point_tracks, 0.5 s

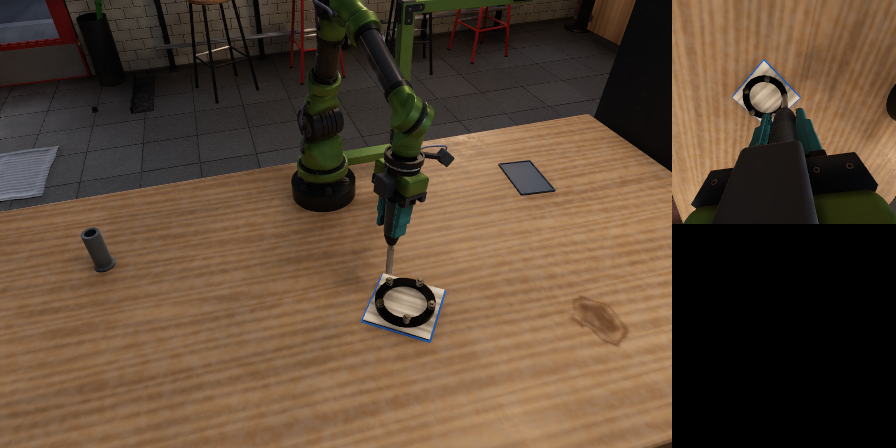R 105 0 914, -8 80 59, -56 -53 64, 34. Camera 782, -2 -76 -65
0: (400.9, 168.2, 0.842)
1: (399.5, 230.9, 0.897)
2: (381.6, 215.8, 0.931)

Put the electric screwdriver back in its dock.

0: (399.0, 161.7, 0.832)
1: (392.0, 220.7, 0.897)
2: (385.3, 215.1, 0.910)
